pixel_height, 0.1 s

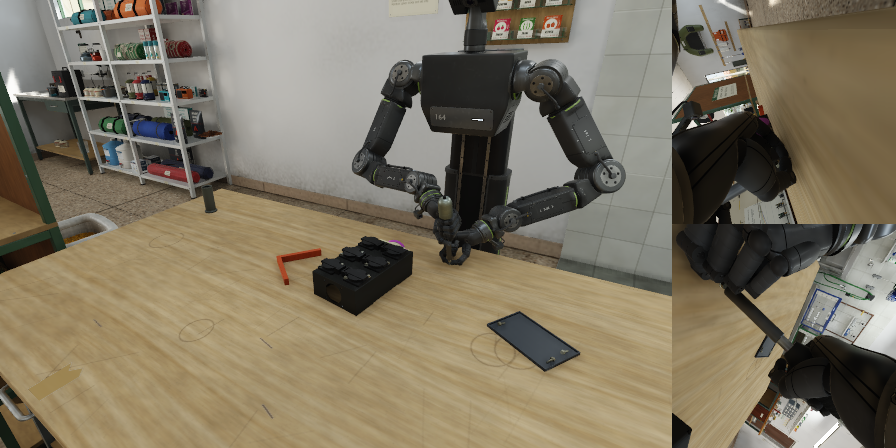R 242 467 874, -38 41 -83, 92 10 -37, 0, tips 30 53 86, 16 30 59, 5 26 62, -7 23 59, -18 23 58. L 285 572 943, -49 53 -69, 82 0 -58, 0, tips 14 -34 90, 16 -45 91, 6 -38 53, -8 -36 47, -18 -35 43. Base. Camera 577, -2 42 91, 100 5 0

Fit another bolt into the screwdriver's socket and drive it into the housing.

R441242108500500500500t499502499i499507488m500514487r498515486l499511478 L448263005500500500501t500494496i501506497r500500500l500500500 B500500500
